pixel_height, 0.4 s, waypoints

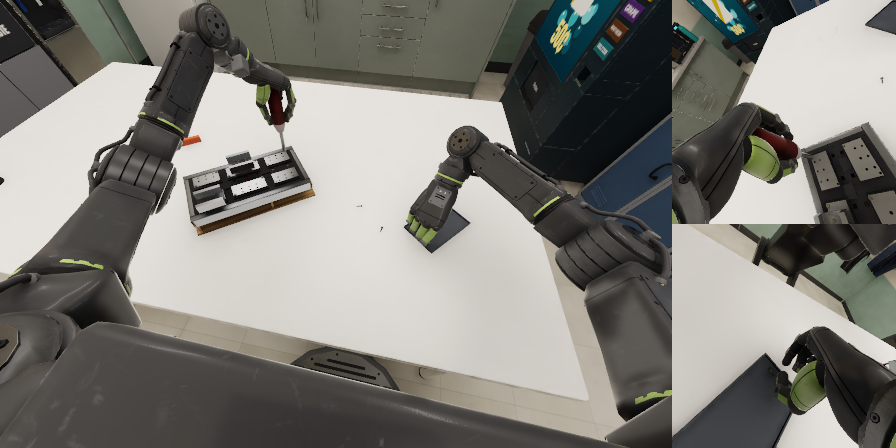R 218 531 326, -3 100 -4, -56 -5 -82, 2, tips 18 34 106, 19 59 108, 6 43 75, -10 40 66, -21 39 60. L -142 378 582, -3 100 -1, -84 -3 -54, 25, tips 14 -23 124, 24 -61 125, 6 -64 125, -10 -43 56, -22 -41 51. Base. Head 12 56. Camera 553, 0 83 56, 100 0 0

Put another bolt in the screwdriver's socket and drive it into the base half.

R424235023500500500499t500500500i500500500m500500499r500500500l500500500 L279119168500500500485t502471491i498512496m500513495r500500500l501501500 B500500500
